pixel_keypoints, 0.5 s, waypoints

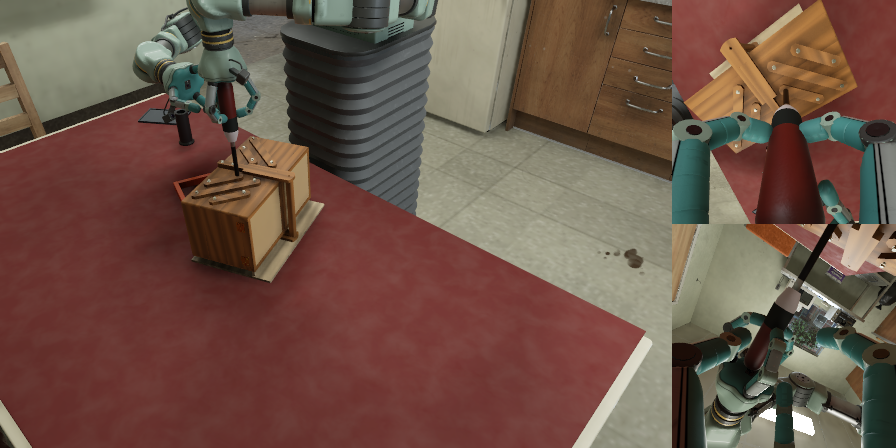R -266 -264 1176, 72 50 -49, 70 -44 57, 70, tips 0 -43 147, 37 21 147, -37 22 146. L -220 -221 1134, 3 80 60, -41 55 -72, 25, tips 0 22 132, 18 -9 132, -17 -9 132. Base. Camera 835, -1 -79 -61

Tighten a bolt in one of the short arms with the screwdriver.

R349294496363336494400314498t500500500i500500500m499501500 L385257501390346505398336496t500485491i480511484m516509488 B500499500
